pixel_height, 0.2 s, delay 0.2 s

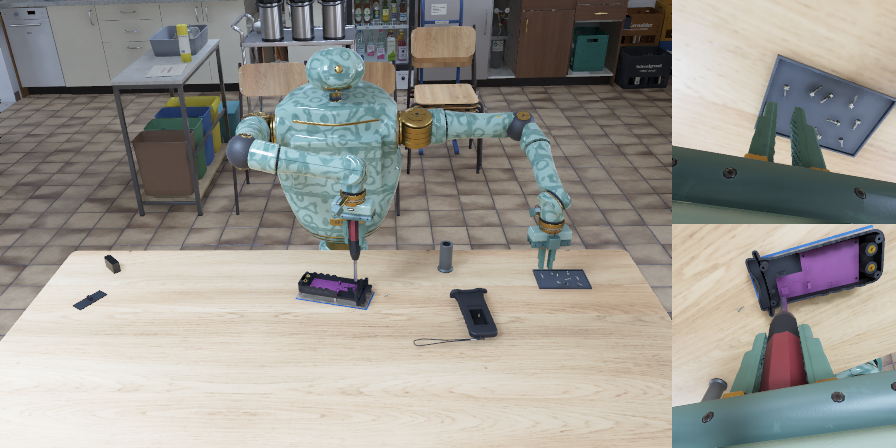R 16 895 1527, 0 100 1, -95 0 32, 30. L 569 1027 1569, 0 100 0, 100 0 5, 15. Base. Camera 1078, -2 48 87, 100 4 0

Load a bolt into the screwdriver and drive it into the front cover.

R353232204500500500470 L544264051 B500500500
